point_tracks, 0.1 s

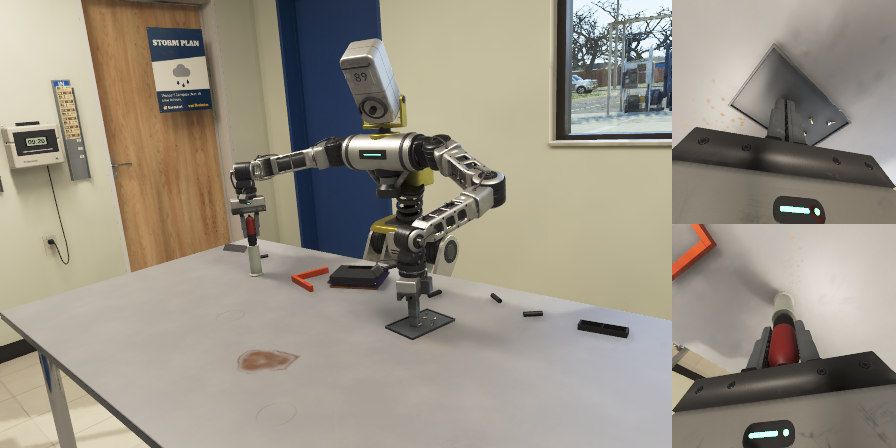R -284 31 1738, 8 97 23, -96 14 -24, 30. L 192 237 1263, 9 97 23, 41 -24 88, 2. Base. Camera 549, -9 -97 -23
0: (246.1, 197.1, 1.711)
1: (257.9, 231.1, 1.744)
2: (243.0, 233.2, 1.732)
10: (411.1, 273.4, 1.235)
11: (415.0, 318.3, 1.272)
12: (412.5, 321.9, 1.253)
base: (0.000, 0.000, 0.000)

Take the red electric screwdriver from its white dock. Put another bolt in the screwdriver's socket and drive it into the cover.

0: (245.7, 194.7, 1.709)
1: (256.1, 229.0, 1.741)
2: (244.2, 230.7, 1.732)
10: (411.0, 273.9, 1.235)
11: (414.9, 318.9, 1.271)
12: (412.6, 322.2, 1.253)
